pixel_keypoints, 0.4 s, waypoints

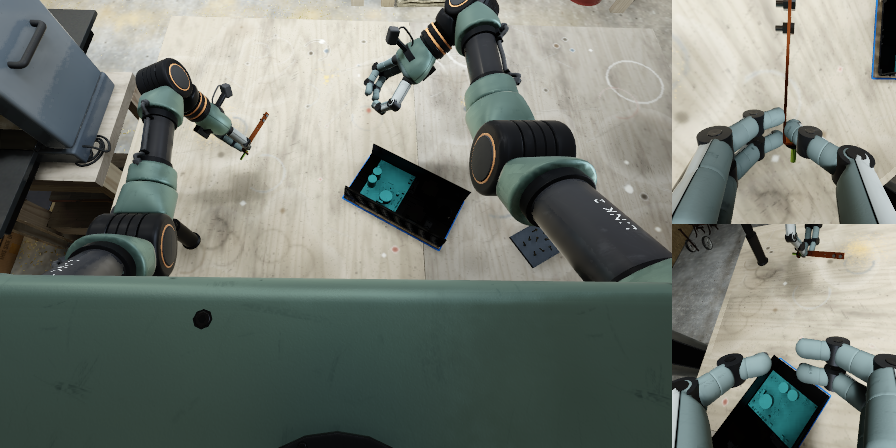R 74 -256 688, -68 48 55, -15 -83 54, 19, tips 0 -19 129, 12 17 130, -12 17 131. L -229 -197 807, 36 26 90, 79 43 -44, 0, tips 0 8 145, 12 -7 146, -12 -6 146. Base. Camera 830, 0 -36 -93

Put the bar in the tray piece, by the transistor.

R580253500536328497532308502t500499501i500501500m500501500 L387326488425369484423362485t500492496i500505498m500505499 B500500500
